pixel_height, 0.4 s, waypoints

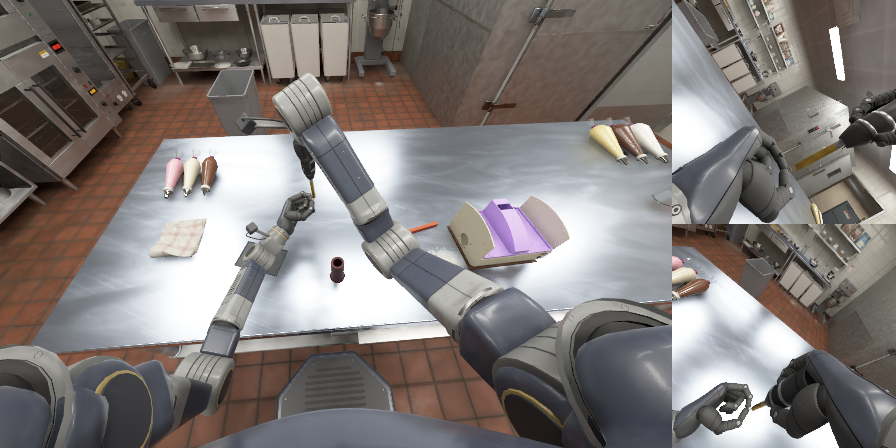R -70 370 458, 2 100 3, -8 -3 100, 27, tips 15 27 124, 23 69 125, 6 69 124, -10 43 56, -22 41 51. L -62 509 466, 93 -26 26, 27 1 -96, 0, tips 18 -38 106, 20 -51 108, 6 -44 65, -10 -42 57, -22 -41 52. Base. Camera 675, 0 80 59, 100 0 0

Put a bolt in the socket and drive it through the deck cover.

R307164307500500500485t503529489i498484495m500486495r500500500l501499501 L315199166499500501500t501496498i500503498m500500500r500500500l501501501 B500500500
